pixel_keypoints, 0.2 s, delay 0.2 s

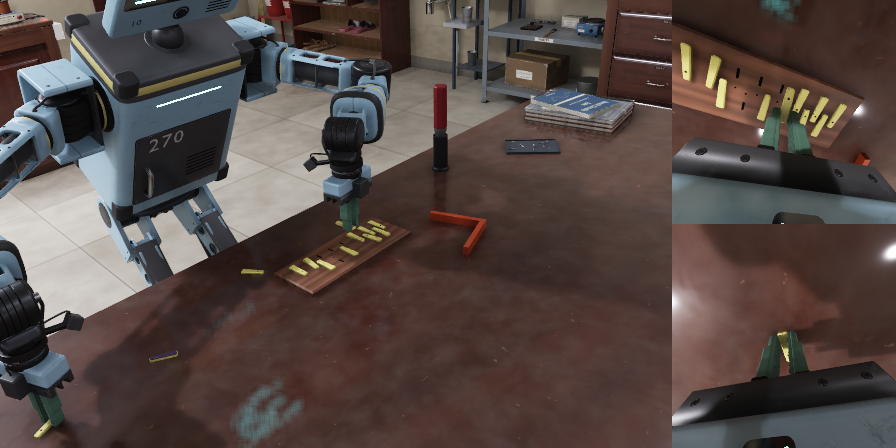R -457 307 1011, 8 87 48, 91 13 -39, 12. L 32 -2 1380, 7 87 49, 61 -43 67, 12. Base. Camera 731, -8 -87 -48

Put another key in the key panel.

R193697500211780498221785502 L500454466508527464501533470 B500500500
